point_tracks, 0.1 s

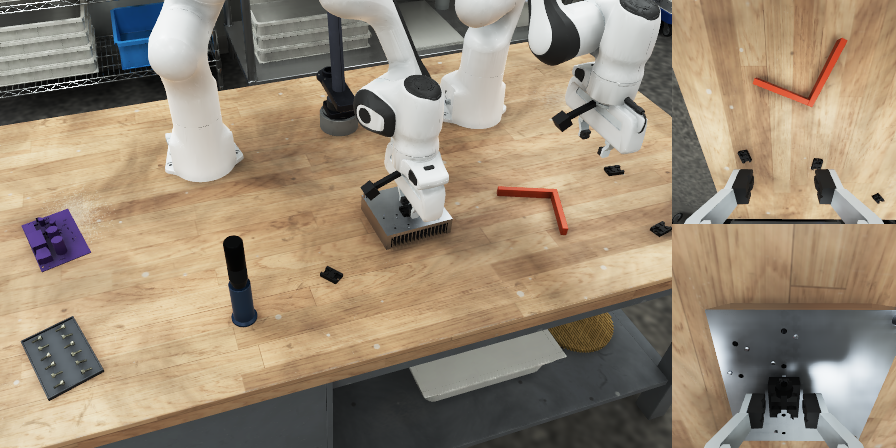R 154 -40 1310, -1 74 67, -35 -63 69, 31. L 519 -166 1254, 0 74 67, -30 -64 70, 52. Camera 917, 0 -74 -68
0: (413.6, 157.8, 1.229)
1: (413.8, 211.6, 1.292)
2: (403.2, 196.6, 1.328)
10: (611.1, 87.5, 1.173)
11: (583.0, 130.7, 1.279)
12: (604.2, 150.3, 1.229)

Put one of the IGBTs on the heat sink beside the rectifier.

0: (412.4, 152.1, 1.216)
1: (412.4, 206.8, 1.279)
2: (402.3, 191.7, 1.315)
10: (611.1, 87.4, 1.173)
11: (583.1, 130.6, 1.279)
12: (604.2, 150.2, 1.229)
